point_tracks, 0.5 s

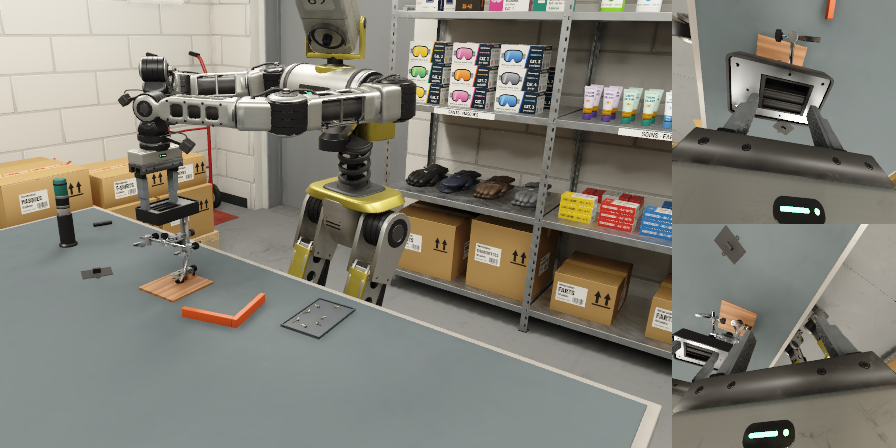R -444 -176 1459, -2 95 33, -6 -33 94, 84. L -395 -52 1288, -2 94 33, -56 26 -79, 68. Base. Camera 595, 2 -94 -33
0: (156.1, 105.6, 1.420)
1: (154.9, 158.1, 1.409)
2: (164.3, 149.3, 1.508)
10: (154.1, 146.9, 1.248)
11: (142.5, 204.5, 1.253)
12: (173.8, 195.5, 1.322)
base: (0.000, 0.000, 0.000)

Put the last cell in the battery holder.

0: (156.1, 105.6, 1.419)
1: (154.9, 158.1, 1.409)
2: (164.3, 149.3, 1.508)
10: (153.9, 141.3, 1.245)
11: (143.2, 198.8, 1.252)
12: (172.6, 190.7, 1.317)
